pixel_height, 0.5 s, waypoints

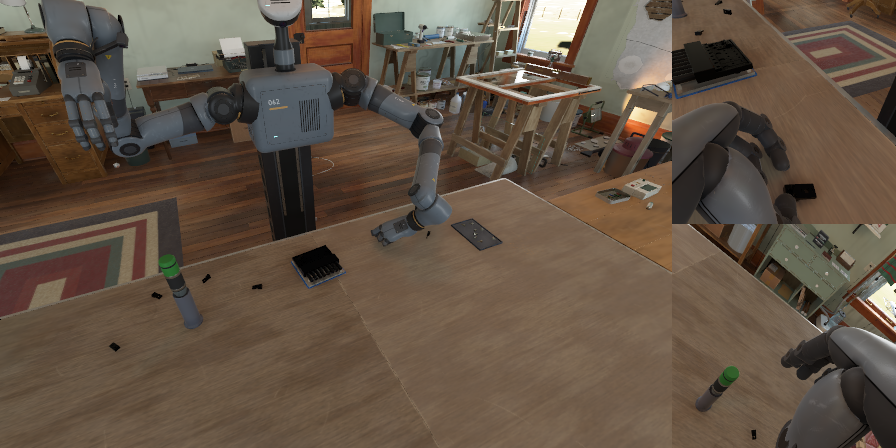R -482 254 673, 0 100 0, 38 0 -92, 96, tips 17 -13 122, 29 106 123, 6 107 125, -18 107 121. L 159 709 872, -10 84 54, 94 -9 32, 10, tips 17 -28 107, 26 -65 109, 6 -44 75, -13 -40 67. Base. Camera 722, -1 60 80, 100 2 0

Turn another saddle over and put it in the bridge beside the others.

R109130467t500500500i500500500m500500500r500500500 L385235008500500500501t500500500i500500500m500500501r500500500 B500500500
